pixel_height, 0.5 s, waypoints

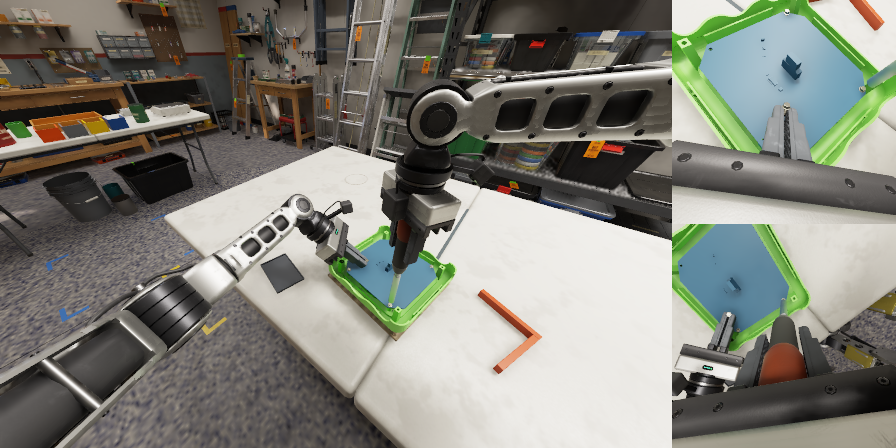R 114 265 274, 1 100 0, 35 0 -94, 35. L 64 425 390, 74 66 -12, -16 0 -99, 3. Base. Head -6 38. Camera 484, 0 62 79, 100 0 0

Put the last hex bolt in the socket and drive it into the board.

R402238236500500500466 L360256074499500495502 B500500500 E500500
